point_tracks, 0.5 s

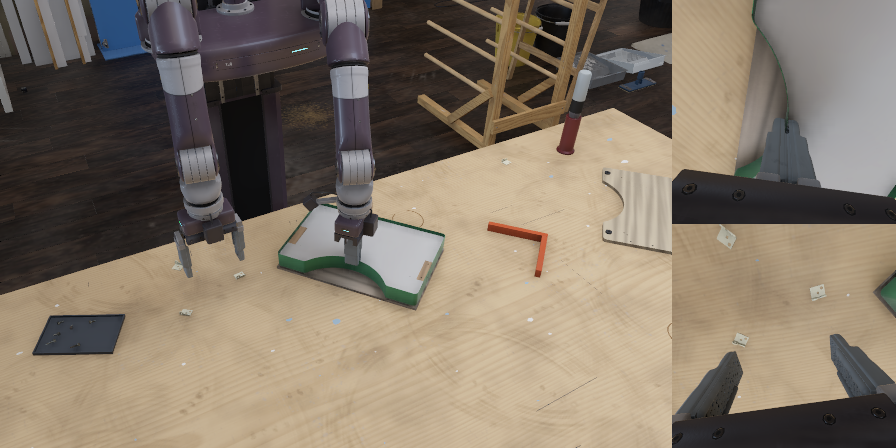R -237 70 1198, 1 78 62, 89 -29 36, 94. L 35 69 1285, 0 78 62, 35 -58 73, 2. Base. Camera 899, -1 -78 -62
0: (204.5, 209.9, 1.123)
1: (184.3, 268.6, 1.177)
2: (240.6, 250.3, 1.218)
10: (353.0, 210.2, 1.211)
11: (353.7, 252.7, 1.294)
12: (350.1, 259.4, 1.277)
base: (0.000, 0.000, 0.000)

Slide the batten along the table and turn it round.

0: (204.5, 209.8, 1.124)
1: (184.3, 268.5, 1.177)
2: (240.6, 250.2, 1.218)
10: (355.8, 210.2, 1.211)
11: (355.4, 252.9, 1.293)
12: (354.3, 259.2, 1.278)
